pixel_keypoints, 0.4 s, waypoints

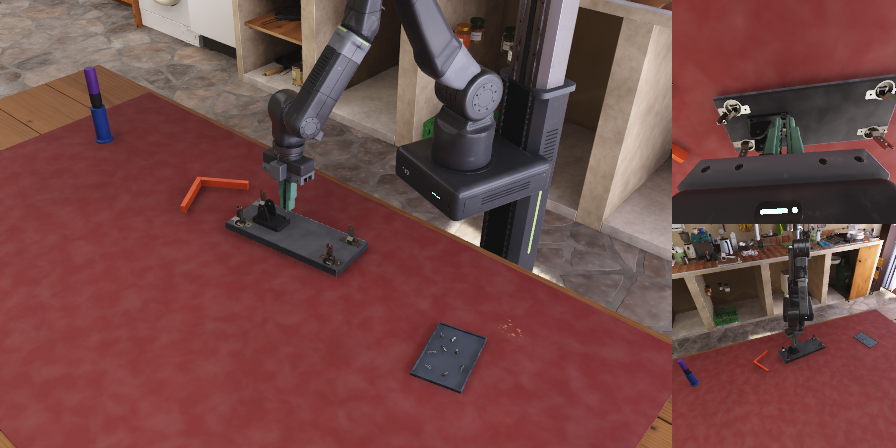R -110 -47 1612, -6 85 52, 80 35 -48, 6. Base. Camera 971, 0 -81 -59

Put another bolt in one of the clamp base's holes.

R454407509448476507455480509 B500500500
